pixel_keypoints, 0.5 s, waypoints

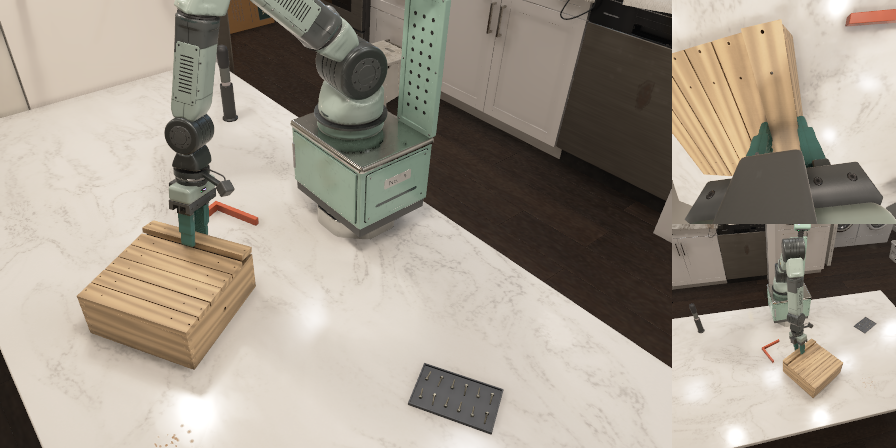R -291 22 1255, -7 88 47, 38 -41 83, 37. Camera 913, 0 -78 -62

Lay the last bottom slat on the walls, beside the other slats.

R357438500353524504366509498
